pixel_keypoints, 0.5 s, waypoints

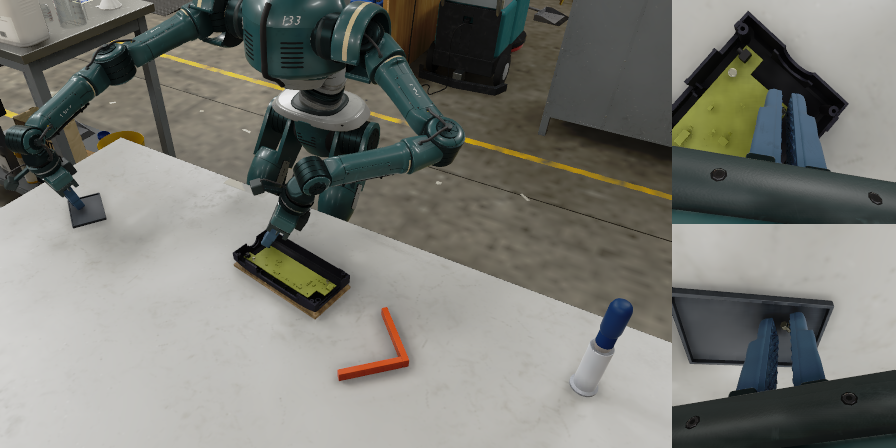R -642 -53 1370, 18 62 76, -73 -44 53, 12. L -148 33 1209, -48 61 63, 18 -63 75, 6. Base. Camera 854, 0 -77 -64

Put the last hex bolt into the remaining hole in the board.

R217407498247459502241454498 L455469500433517498430526502 B500500500
